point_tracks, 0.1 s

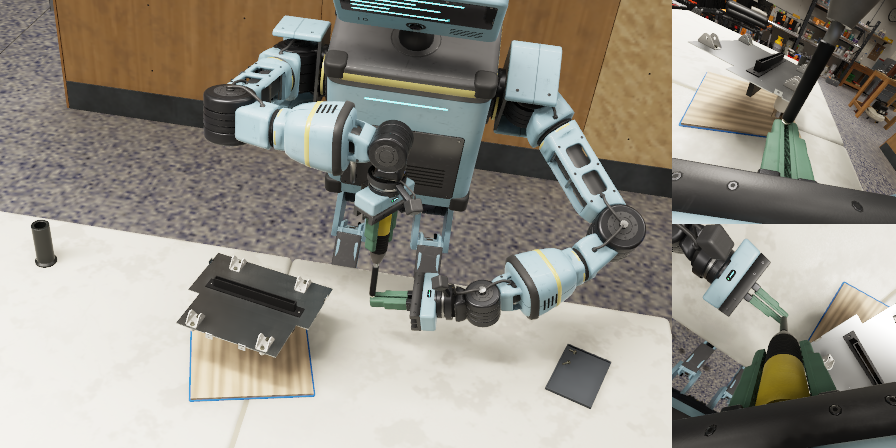R 81 28 1628, -7 79 61, -70 40 -59, 35. L 80 150 1722, -98 -2 21, 16 -72 67, 3. Base. Camera 1291, 7 -79 -60
0: (384.7, 186.2, 1.554)
1: (387.8, 232.2, 1.644)
2: (368.0, 244.2, 1.612)
10: (436.0, 300.9, 1.696)
11: (376.2, 294.0, 1.730)
12: (374.7, 302.9, 1.714)
base: (0.000, 0.000, 0.000)

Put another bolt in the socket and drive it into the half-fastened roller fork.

0: (384.1, 186.5, 1.555)
1: (383.2, 232.8, 1.644)
2: (371.2, 244.8, 1.612)
10: (435.7, 300.6, 1.696)
11: (375.8, 293.7, 1.728)
12: (374.3, 301.5, 1.714)
